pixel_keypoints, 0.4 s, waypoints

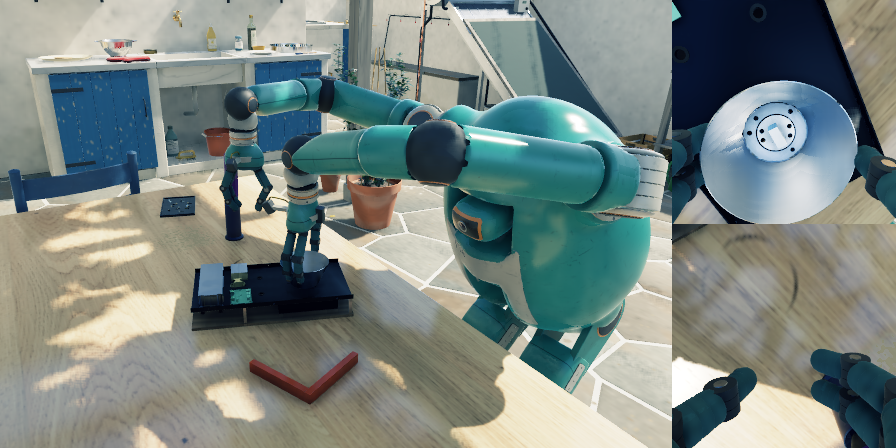R -209 -48 1266, -1 92 39, -98 -8 17, 36, tips 0 -27 146, 12 26 147, -12 26 147. L -63 76 1093, -1 86 51, 34 -48 81, 89, tips 0 55 145, 12 -51 147, -12 -51 147. Base. Camera 590, 1 -92 -39

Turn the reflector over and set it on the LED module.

R406396494419472495399469494i500500500m500500500 L467478500477534498458576503t500499500 B500500500
